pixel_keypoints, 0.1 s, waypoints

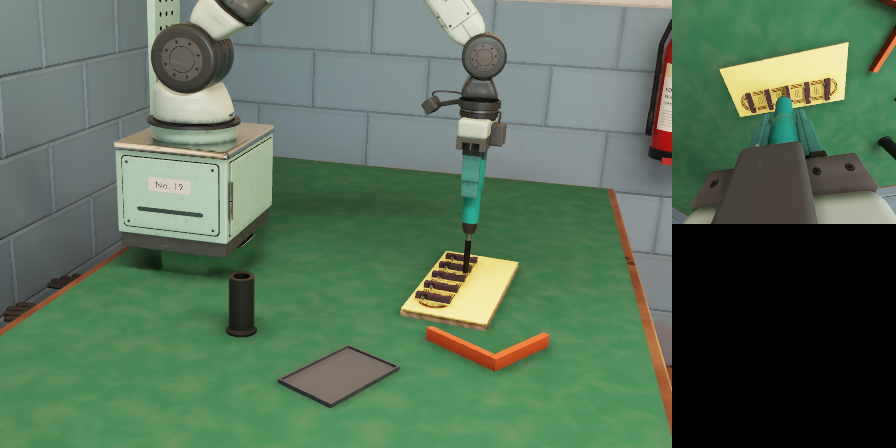R 233 -63 1423, -3 95 31, -36 27 -89, 34. Camera 552, 4 -95 -31

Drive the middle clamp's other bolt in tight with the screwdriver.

R634338503630438494627444515
